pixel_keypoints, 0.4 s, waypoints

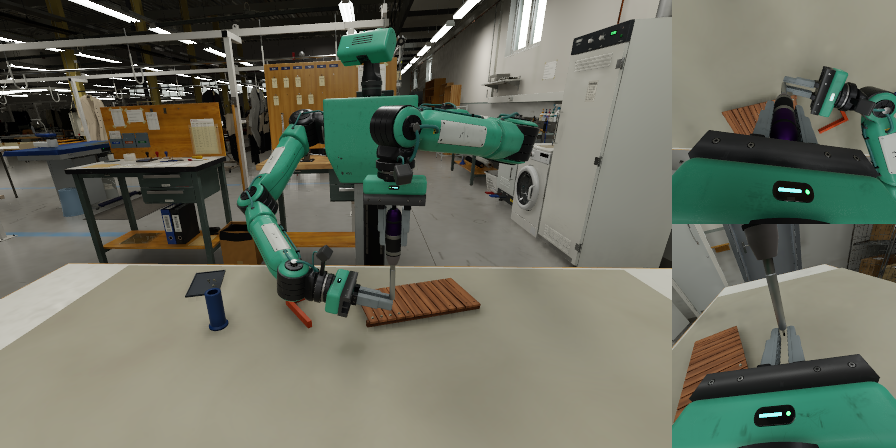R 107 163 687, 97 19 -16, -21 33 -92, 11. L 112 28 635, 4 94 33, -98 -4 22, 29. Base. Camera 515, -4 -94 -33

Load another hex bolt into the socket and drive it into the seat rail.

R493594501548609497547618506 L557428499551519495562520504 B500500500
